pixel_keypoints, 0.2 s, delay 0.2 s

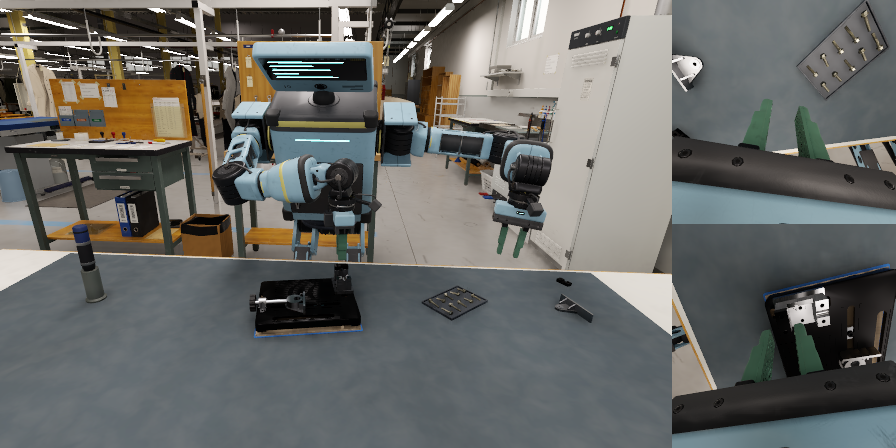R 14 75 961, -1 94 34, 12 34 -93, 25. L 440 69 939, -12 94 31, -93 -22 30, 28. Base. Camera 1271, 1 -94 -33

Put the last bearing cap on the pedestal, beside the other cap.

L708478544689541537707544551 B500500500
